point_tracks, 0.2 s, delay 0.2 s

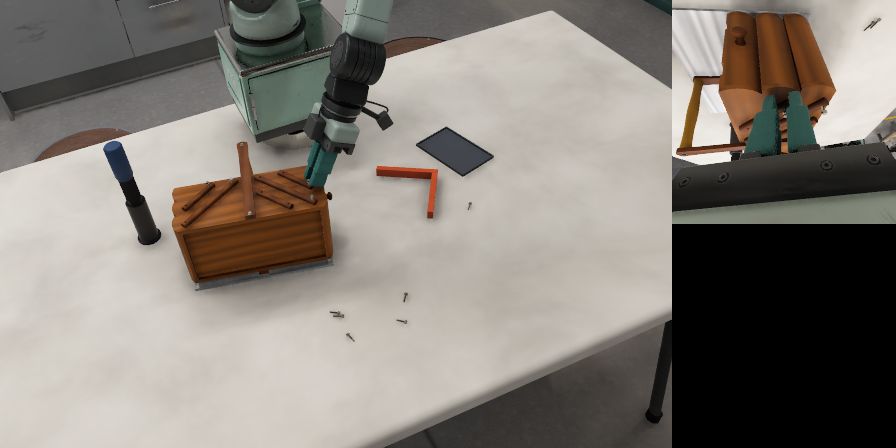R -37 -86 1151, -32 82 48, 42 58 -70, 13. Camera 920, -8 -71 -70
0: (336.1, 115.4, 1.094)
1: (310.9, 170.6, 1.163)
2: (318.2, 180.2, 1.139)

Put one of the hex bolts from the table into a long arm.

0: (340.0, 103.8, 1.079)
1: (315.3, 161.6, 1.146)
2: (324.1, 170.8, 1.123)
